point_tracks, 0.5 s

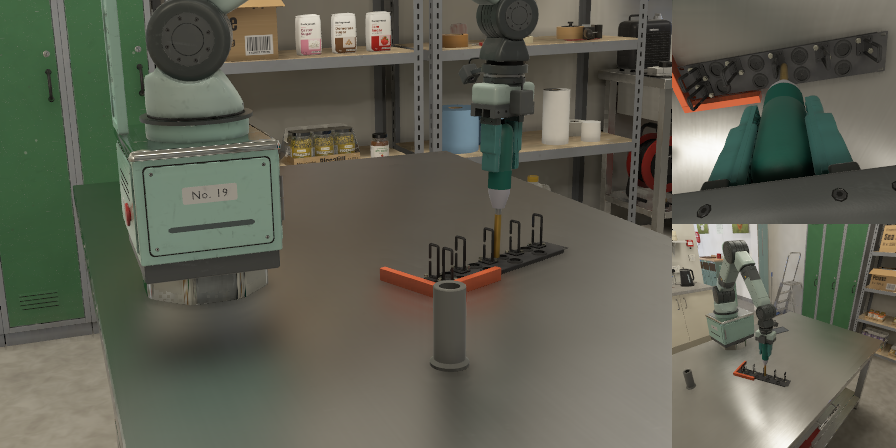R 257 -97 1400, 0 97 24, 76 -15 63, 36. Camera 449, -3 -96 -26
0: (502.8, 83.6, 1.371)
1: (487.7, 162.9, 1.382)
2: (510.7, 159.0, 1.417)

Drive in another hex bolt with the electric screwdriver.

0: (502.2, 88.4, 1.373)
1: (489.0, 167.3, 1.387)
2: (508.0, 164.0, 1.416)
